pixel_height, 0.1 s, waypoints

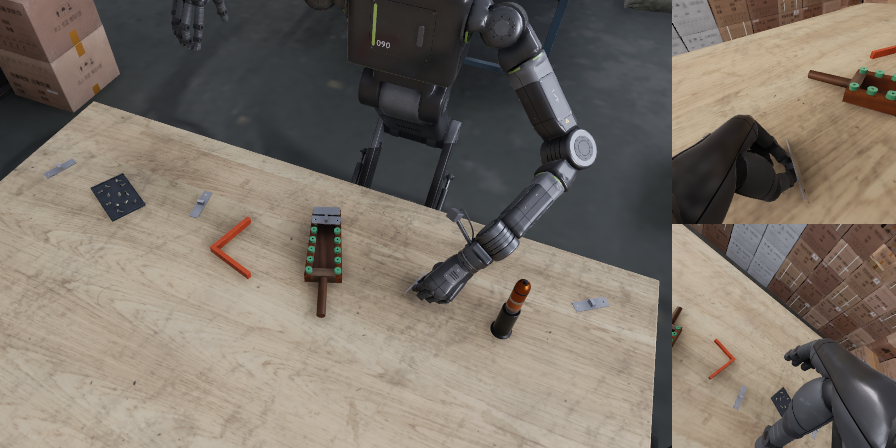R -262 610 1033, 0 100 0, -40 0 -92, 96, tips 15 -12 123, 21 106 124, 4 106 125, -13 107 122, -28 104 102. L 205 1066 689, -38 87 31, 63 0 78, 0, tips 15 -36 124, 16 -54 126, 6 -43 71, -10 -40 63, -21 -39 57. Base. Camera 1083, 1 77 64, 100 -1 0

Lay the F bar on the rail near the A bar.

R209029472500500500500 L417284020494500493500t501492498i501508497m500500498r500500498l500500498 B500500500
